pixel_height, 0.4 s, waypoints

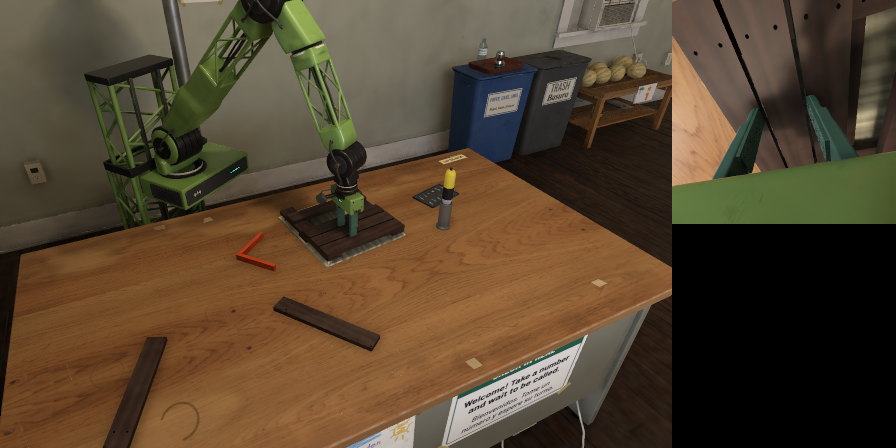R 28 829 1203, 1 100 1, -53 0 85, 56. Base. Camera 876, 0 56 83, 100 1 0

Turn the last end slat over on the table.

R346222071500500500504 B500500500
